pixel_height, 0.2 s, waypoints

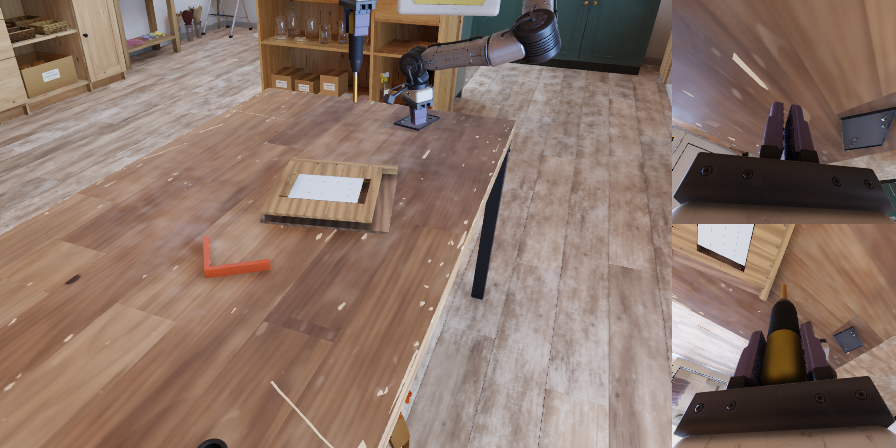R 50 269 1393, 0 100 -1, -43 1 90, 36. L 245 556 1544, 13 99 6, -35 -1 94, 6. Base. Camera 650, 0 51 86, 100 0 0

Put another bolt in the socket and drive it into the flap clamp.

R355028381500500500465 L422116084499567521502 B499500500
